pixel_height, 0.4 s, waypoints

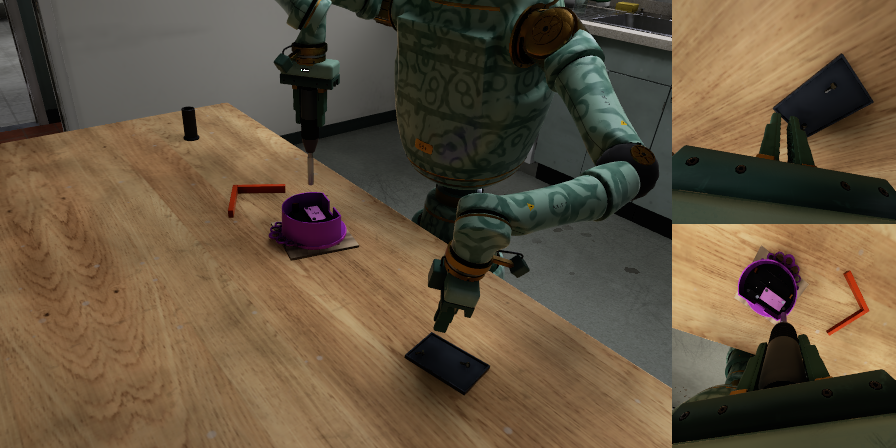R -44 397 1083, 1 100 1, -94 1 34, 37. L 187 596 688, -15 98 12, -16 10 -98, 10. Base. Camera 649, 1 52 86, 100 -2 0

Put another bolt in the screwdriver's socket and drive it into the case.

R309117253500500500490 L463344045483548487500 B500500500
